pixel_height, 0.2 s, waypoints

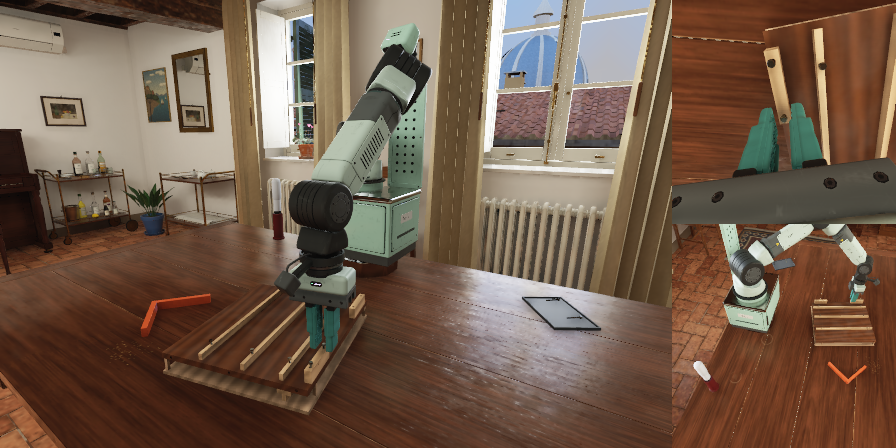R -23 327 527, 0 100 0, -94 0 35, 17. Camera 406, 0 24 97, 100 1 0

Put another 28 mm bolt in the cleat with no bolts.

R323336083500493500500
